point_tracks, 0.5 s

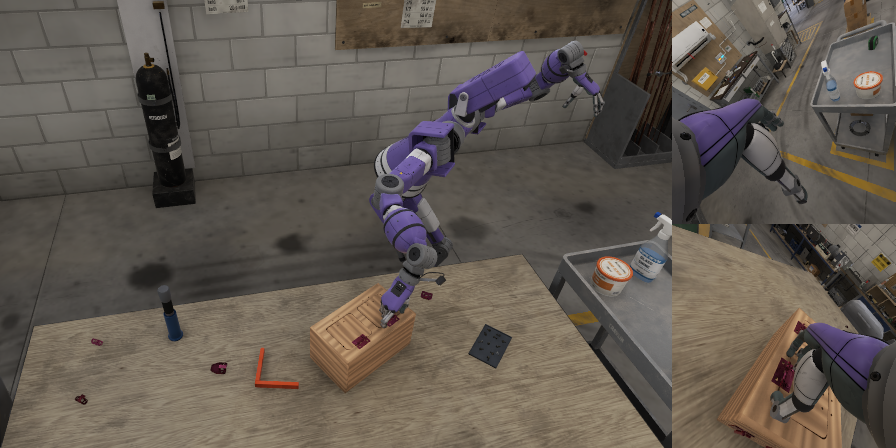R 177 290 1569, -5 72 69, -72 45 -52, 40, tips 15 10 114, 16 88 116, 6 43 74, -10 40 66. L 952 -446 1986, -3 76 65, -85 -36 38, 96, tips 15 12 123, 21 -106 124, 4 -106 125, -13 -107 122. Base. Camera 1386, 3 -76 -64
0: (398.0, 293.0, 1.486)
1: (399.2, 312.2, 1.584)
2: (386.2, 323.0, 1.553)
3: (0.015, 0.010, 0.114)
4: (0.016, 0.088, 0.116)
5: (0.006, 0.043, 0.074)
6: (-0.010, 0.040, 0.066)
10: (590.8, 79.2, 1.908)
11: (564.7, 104.3, 2.008)
12: (595.6, 112.4, 1.964)
13: (0.015, 0.012, 0.123)
14: (0.021, -0.106, 0.124)
15: (0.004, -0.106, 0.125)
16: (-0.013, -0.107, 0.122)
base: (0.000, 0.000, 0.000)

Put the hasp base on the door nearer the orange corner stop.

0: (394.1, 283.1, 1.488)
1: (394.7, 303.0, 1.585)
2: (384.1, 311.7, 1.560)
3: (0.016, 0.018, 0.108)
4: (0.016, 0.076, 0.111)
5: (0.006, 0.043, 0.073)
10: (590.8, 79.2, 1.907)
11: (564.7, 104.3, 2.007)
12: (595.6, 112.4, 1.963)
